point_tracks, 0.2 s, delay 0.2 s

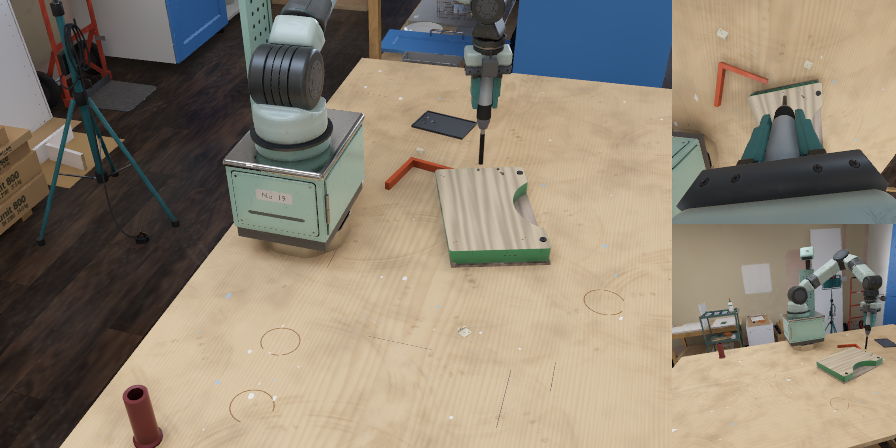R 326 -270 1674, 5 81 59, 100 -2 -5, 32. Camera 1749, -5 -81 -58
0: (487.3, 48.7, 1.604)
1: (471.6, 100.6, 1.676)
2: (495.3, 99.9, 1.673)

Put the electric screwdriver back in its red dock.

0: (487.3, 48.3, 1.604)
1: (478.9, 100.0, 1.674)
2: (488.1, 99.7, 1.673)
